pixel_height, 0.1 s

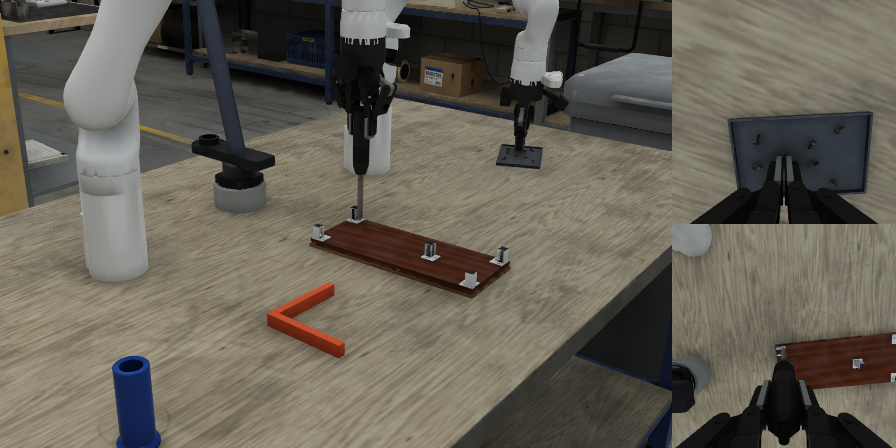R 47 374 1358, 1 100 1, 73 0 -68, 28. L 426 539 1802, -2 100 0, -31 0 -95, 2. Camera 571, 0 38 92, 100 -1 0

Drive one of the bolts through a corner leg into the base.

R361121198500500500472 L519138039500500500498
